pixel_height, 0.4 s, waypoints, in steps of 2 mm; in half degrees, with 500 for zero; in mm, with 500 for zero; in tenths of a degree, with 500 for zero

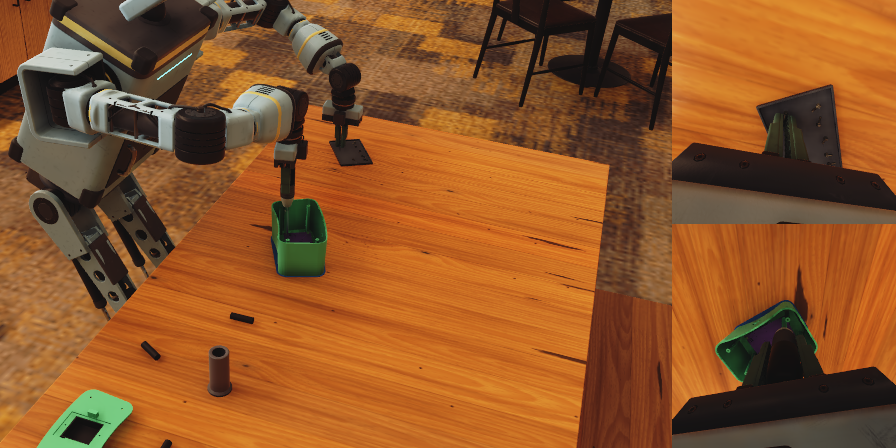R -58 998 1681, 1 100 1, 10 -1 100, 34. L 81 1148 2190, 0 100 0, 96 0 -28, 5. Base. Camera 1923, 3 55 84, 100 -6 0

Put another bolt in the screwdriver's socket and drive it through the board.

R286184460500500500466 L340141388500500500495 B500500500
